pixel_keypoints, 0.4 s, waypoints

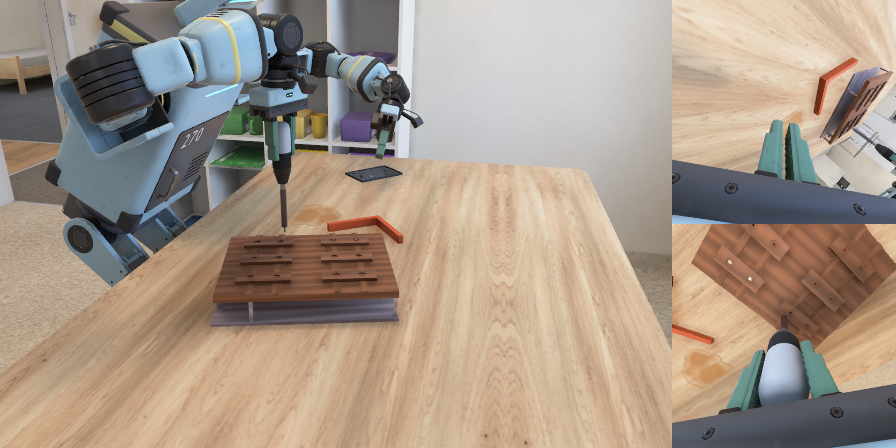R -102 -136 1078, 0 93 38, -57 31 -76, 36. L 119 -192 1558, -24 90 -37, 1 -37 -93, 5. Base. Camera 1286, -1 -93 -38

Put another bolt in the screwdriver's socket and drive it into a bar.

R437300492444396479436400504 L555331517551390530544393533 B500500500
